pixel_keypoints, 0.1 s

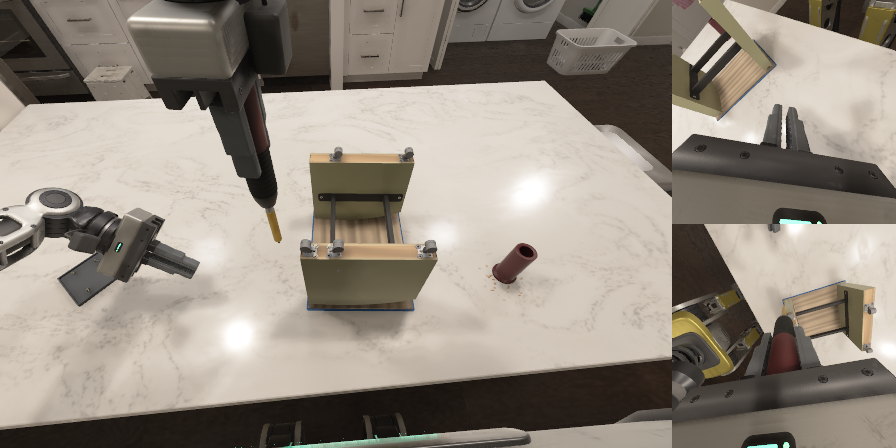R -78 -69 266, -1 60 80, 7 -80 60, 30. L -263 79 508, 82 46 34, -53 84 14, 8. Base. Head -4 53. Camera 1306, 0 -60 -80

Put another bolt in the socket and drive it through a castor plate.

R422137469446404491453363470 L270513498337569524345553510 B500500500 E500500
